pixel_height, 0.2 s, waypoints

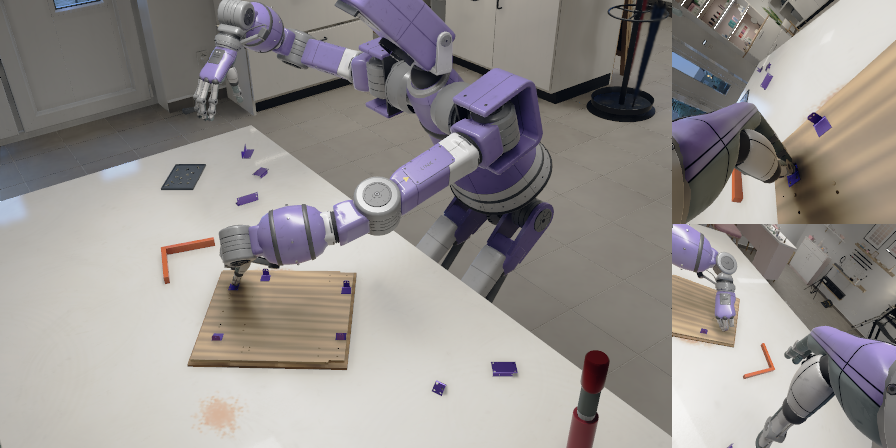R -309 667 1571, 0 100 0, -54 0 -84, 96, tips 15 -12 123, 21 106 124, 4 106 125, -13 107 122. L -280 949 1252, -29 95 11, 0 12 -99, 0, tips 15 -41 124, 16 -52 126, 6 -44 66, -10 -42 59. Base. Camera 983, -3 55 84, 100 6 0

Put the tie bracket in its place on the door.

R224106316 L236278031t501493498i501507497m500500500r500500500 B500500500
